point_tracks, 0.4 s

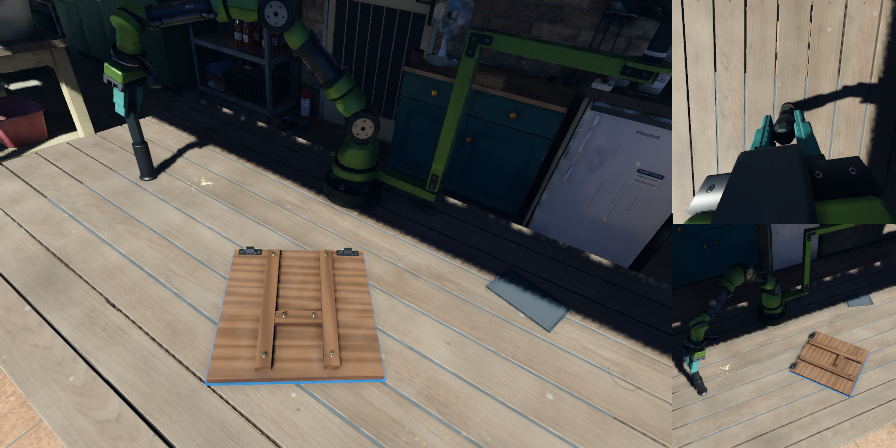R -523 -293 929, -40 62 67, 37 -56 74, 29. Camera 593, 8 -78 -62
0: (128.1, 62.5, 0.848)
1: (119.0, 109.4, 0.910)
2: (134.4, 102.9, 0.947)

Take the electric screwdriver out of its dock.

0: (125.2, 50.7, 0.832)
1: (120.7, 97.5, 0.905)
2: (127.1, 95.0, 0.920)
